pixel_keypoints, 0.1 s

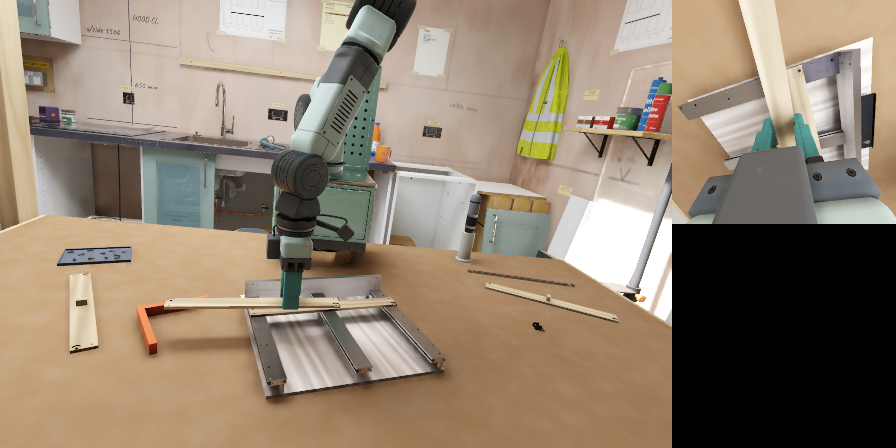R -83 131 698, -11 96 27, -22 -29 93, 29. Camera 1160, 11 -96 -27

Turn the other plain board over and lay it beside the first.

R488514519483610540480603500
